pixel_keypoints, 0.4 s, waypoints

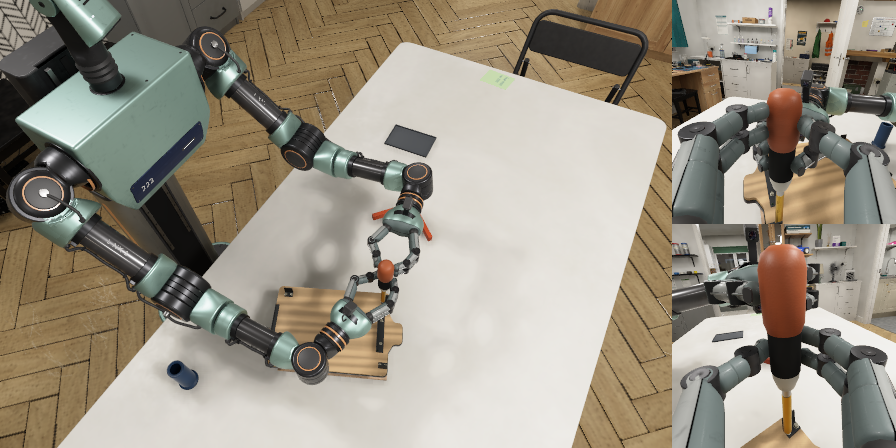R 104 124 966, 66 -66 37, 75 53 -39, 22, tips 0 -19 145, 12 20 146, -12 20 146. L 109 85 932, -36 79 -50, -93 -28 24, 24, tips 0 20 145, 12 -20 146, -12 -21 145. Base. Camera 1088, -5 -56 -83

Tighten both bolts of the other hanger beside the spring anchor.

R511644505541579501551589507t500531484i500472488m500474488 L566494504544557502556564506t500469484i500523491m500523490
